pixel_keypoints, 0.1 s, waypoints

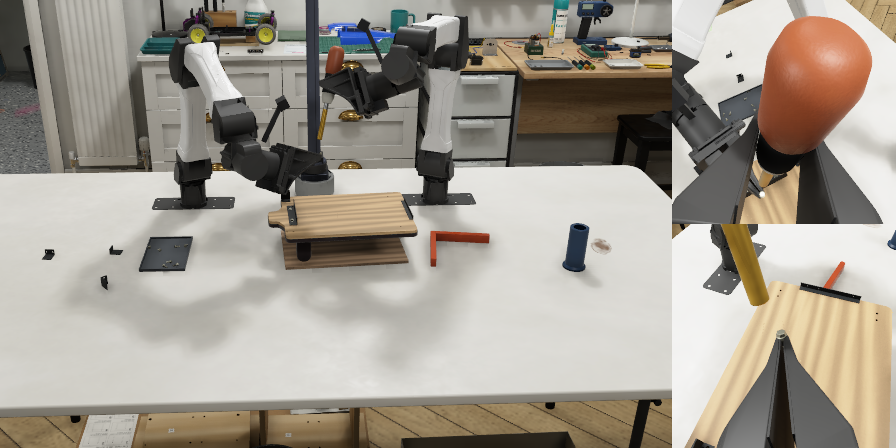R -43 -143 1696, 84 19 50, 47 19 -86, 2. L -19 -297 1692, -91 27 32, 33 0 94, 29. Camera 835, 0 -90 -44

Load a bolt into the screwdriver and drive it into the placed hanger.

R429376500478397498480399502 L542260500493290497487286503
